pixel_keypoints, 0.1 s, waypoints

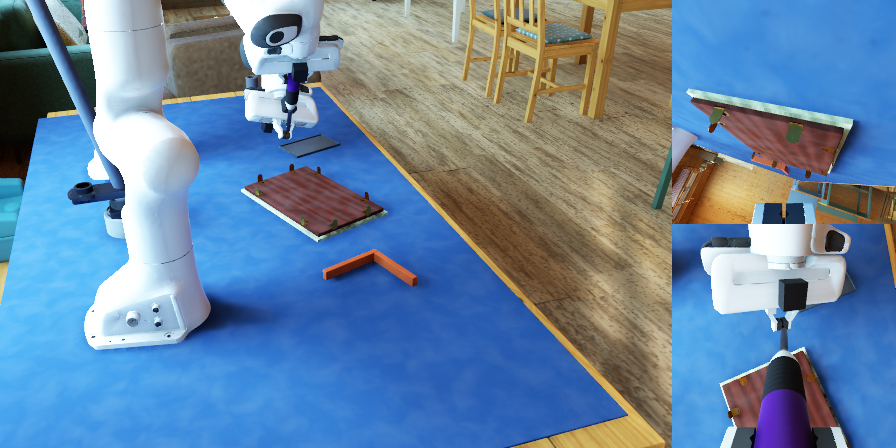R -98 -341 1603, -13 52 85, 97 -11 22, 31. L -133 -235 1791, 15 94 -30, 85 3 52, 2. Camera 758, -2 -87 -49

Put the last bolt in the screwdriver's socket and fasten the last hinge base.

R462224499453281502462280498 L443298496451358495447358497
